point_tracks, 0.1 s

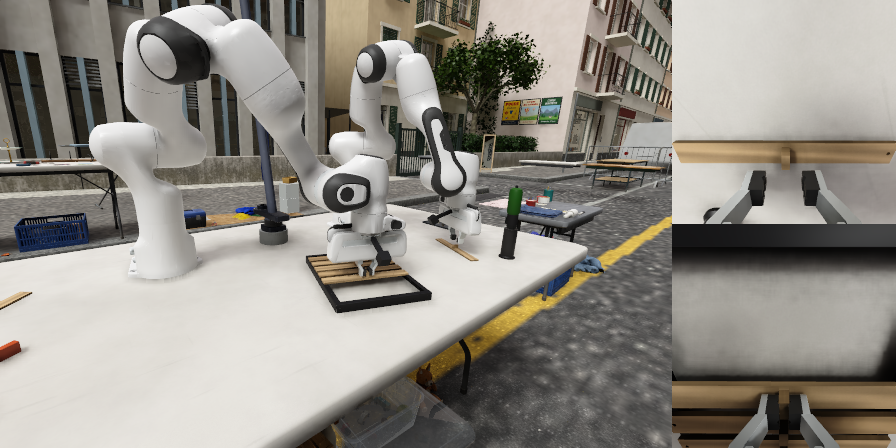R 77 118 820, -1 97 25, -96 6 -29, 7. L 409 47 1102, -2 97 25, -19 -25 95, 30. Camera 355, 2 -97 -25
0: (367.4, 223.6, 0.790)
1: (370.4, 269.1, 0.824)
2: (360.6, 270.2, 0.816)
10: (459.6, 202.0, 1.072)
11: (451.6, 234.7, 1.126)
12: (459.7, 239.0, 1.078)

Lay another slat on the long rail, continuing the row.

0: (367.2, 224.1, 0.790)
1: (369.1, 269.6, 0.823)
2: (361.7, 270.4, 0.817)
10: (457.8, 207.2, 1.079)
11: (449.9, 239.4, 1.133)
12: (457.8, 243.8, 1.086)
